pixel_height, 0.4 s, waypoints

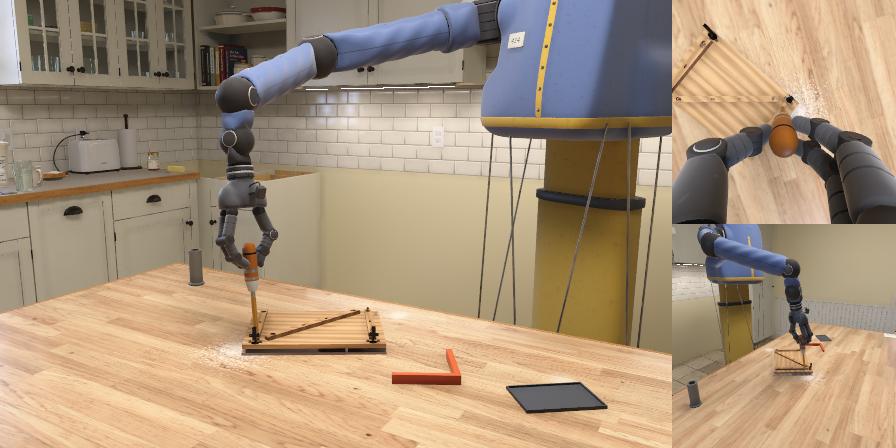R -193 327 1300, 9 98 -19, -80 -4 -60, 18, tips 0 -25 175, 15 18 177, -15 13 176. Base. Camera 523, 0 19 98, 100 0 0

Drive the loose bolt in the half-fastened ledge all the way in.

R250259197506500503485t500519492i500476489m500495498 B500500500
